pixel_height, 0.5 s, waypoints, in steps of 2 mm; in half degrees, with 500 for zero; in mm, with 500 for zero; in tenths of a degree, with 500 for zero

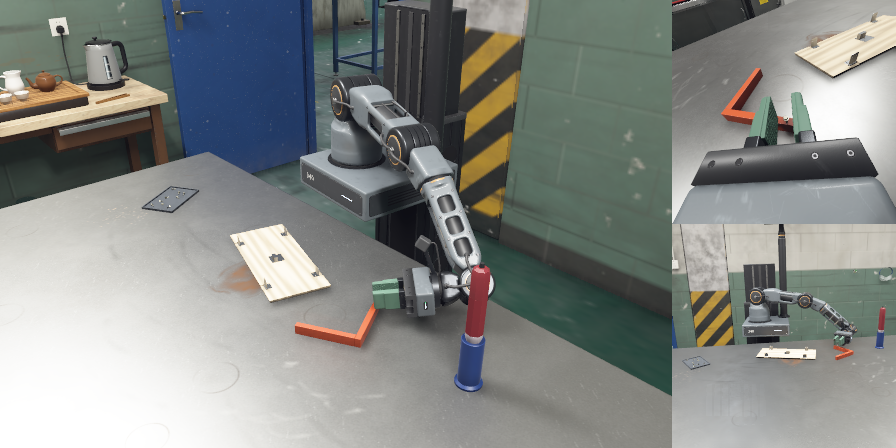R 75 672 969, -99 11 3, 3 -1 100, 21. Base. Camera 1477, -1 47 88, 100 2 0

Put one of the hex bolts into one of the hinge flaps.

R377294403499502483501 B500500500
